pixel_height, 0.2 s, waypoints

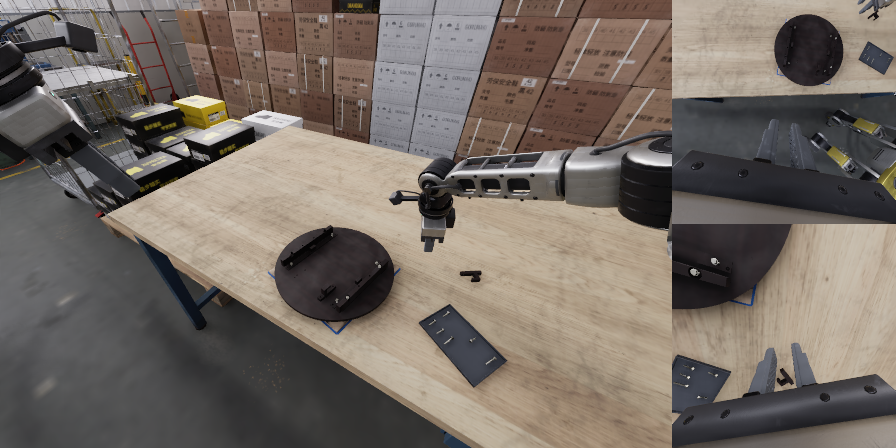R 233 463 479, 16 98 15, 22 -18 96, 22. L -278 180 299, 24 94 24, 70 0 -71, 16. Base. Head -13 40. Camera 550, 0 64 77, 100 0 0

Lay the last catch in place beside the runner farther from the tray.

R445247081491488490500 L123181370 B500500500
